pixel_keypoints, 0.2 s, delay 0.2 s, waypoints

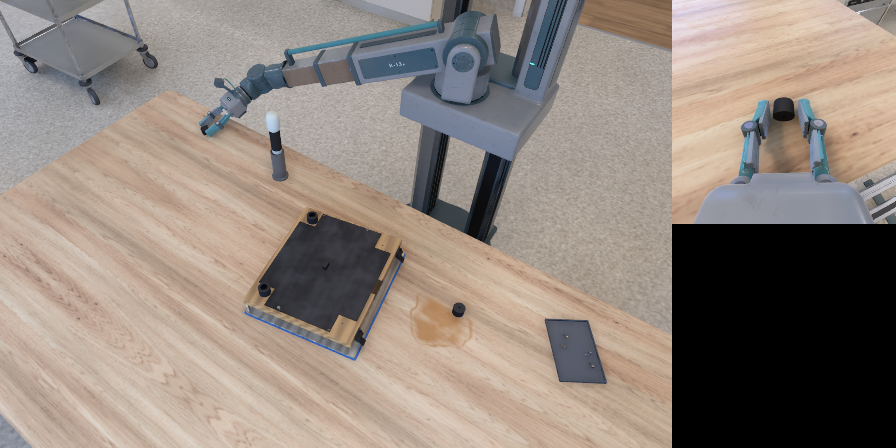R -405 -305 1606, -74 67 0, -56 -62 55, 37. Base. Camera 1032, -2 -65 -76

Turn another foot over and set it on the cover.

R397312490376362496367346499 B500501500
